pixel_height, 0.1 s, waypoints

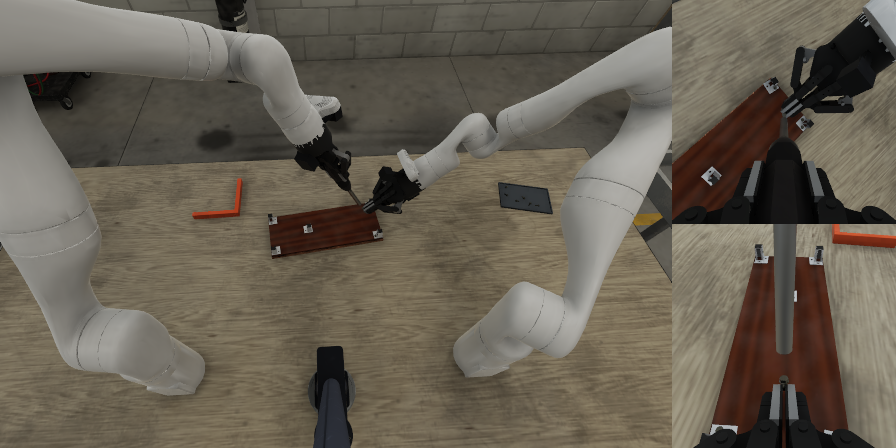R 98 734 537, -75 64 -17, -23 0 97, 2. L 0 570 516, 40 91 9, 80 -30 -51, 28. Camera 813, 0 84 55, 100 0 0

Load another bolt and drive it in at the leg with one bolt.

R371205079500500500498 L338173232500500500472
